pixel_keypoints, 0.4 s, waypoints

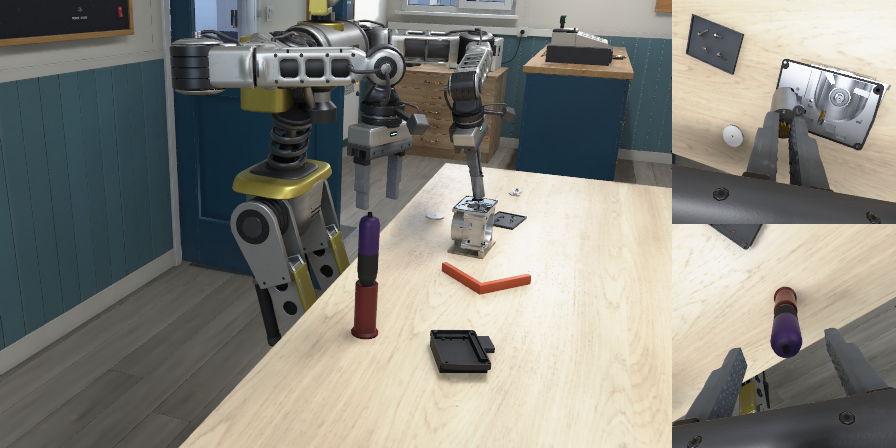R 68 -45 1131, -3 94 33, -65 23 -72, 70. L 321 -126 1600, 22 81 55, -41 58 -70, 11. Base. Camera 1338, 3 -94 -33

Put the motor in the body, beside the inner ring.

R544348500 L630352501636424503637418499 B500500500
